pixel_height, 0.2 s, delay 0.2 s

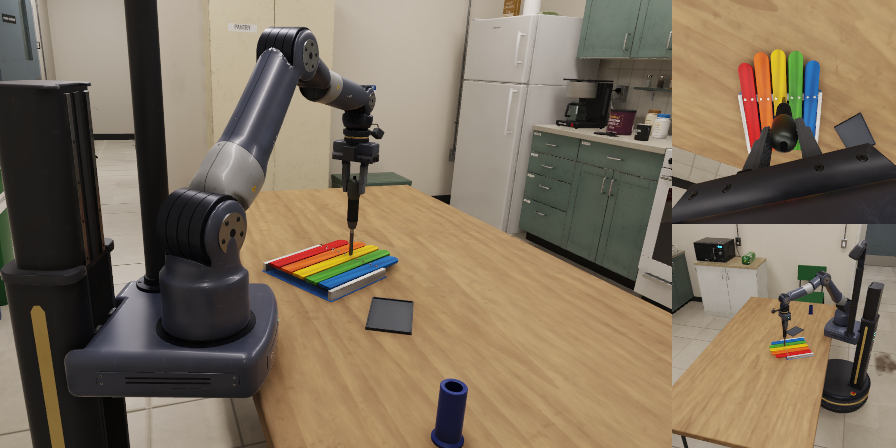R 59 303 1271, 0 100 -1, 89 0 -46, 34. Base. Camera 522, 1 30 95, 100 -4 0

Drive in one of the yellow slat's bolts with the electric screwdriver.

R353189215500500500466 B500500500
